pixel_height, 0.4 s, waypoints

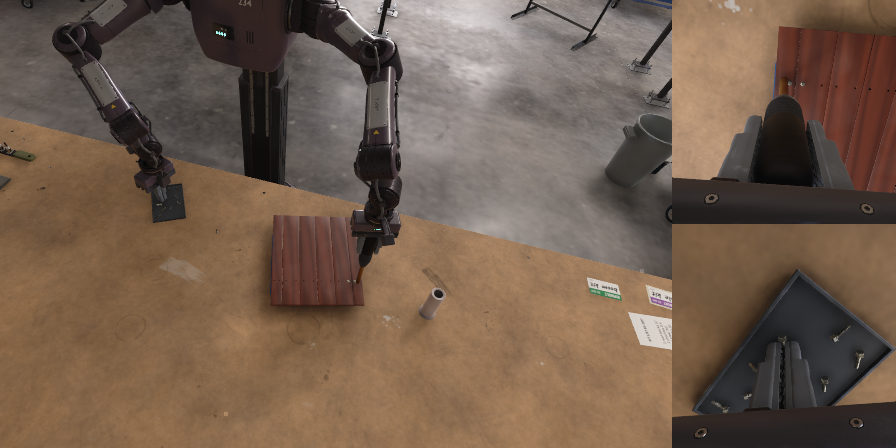R -427 1023 896, 0 100 0, 51 0 86, 2. L 187 844 620, 0 100 -3, -100 0 -6, 33. Base. Camera 1038, 10 77 63, 99 -12 0

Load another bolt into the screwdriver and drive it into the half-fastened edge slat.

R161196013500500500499 L367249188501500499467 B500500500
